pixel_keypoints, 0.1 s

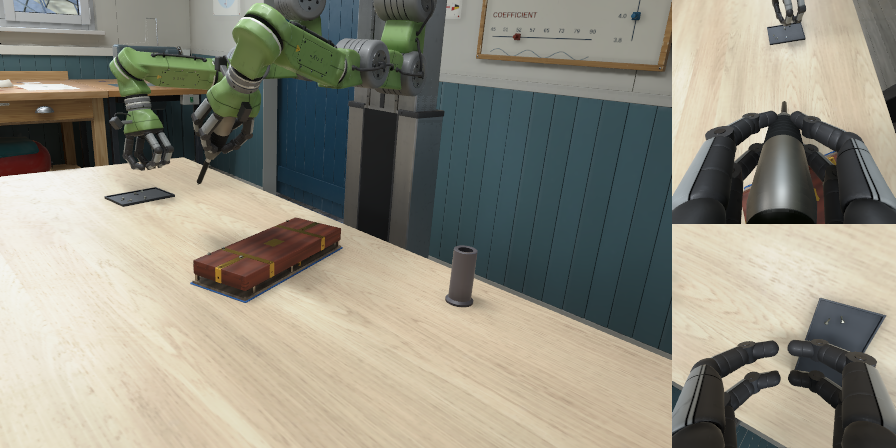R -462 -135 1386, 15 97 17, -88 5 46, 8, tips 18 -12 131, 18 12 130, -18 12 130, -18 -12 130. L -229 -159 1062, -44 58 68, 79 -11 60, 13, tips 19 14 145, 18 -15 145, -18 -12 144, -18 12 144. Base. Camera 423, 5 -95 -32

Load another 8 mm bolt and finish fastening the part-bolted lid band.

R305347508317417512310416520t500500500i500500500m500500500r500500500 L411303465397381460388381467t497481490i509527486m510523488r509476487 B500500500
